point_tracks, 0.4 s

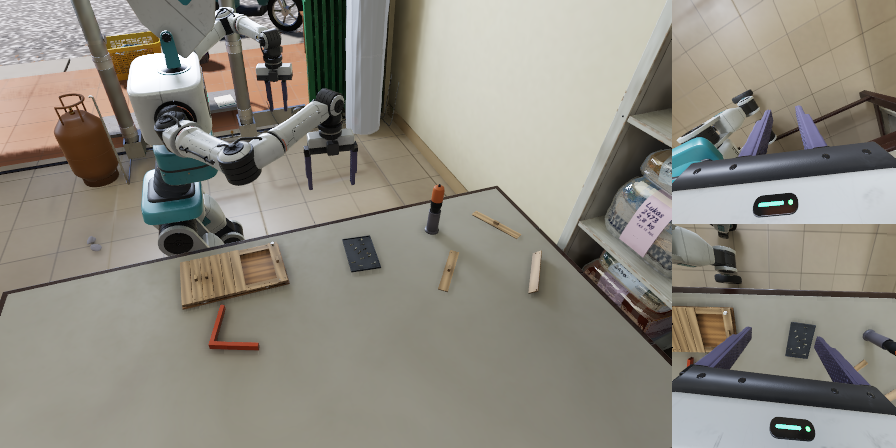R -13 -127 1304, 1 75 66, 98 -13 13, 118. L -224 -456 1682, 2 75 66, 100 0 -3, 43. Base. Camera 1761, -2 -75 -66
0: (329.8, 147.0, 1.225)
1: (308.0, 183.9, 1.296)
2: (352.8, 178.7, 1.313)
10: (274.2, 76.5, 1.602)
11: (285.8, 106.3, 1.681)
12: (269.7, 106.5, 1.683)
base: (0.000, 0.000, 0.000)

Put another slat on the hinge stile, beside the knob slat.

0: (329.9, 147.1, 1.225)
1: (308.2, 184.0, 1.296)
2: (352.9, 178.8, 1.313)
10: (274.3, 76.6, 1.602)
11: (285.9, 106.3, 1.681)
12: (269.9, 106.5, 1.683)
base: (0.054, 0.000, 0.000)
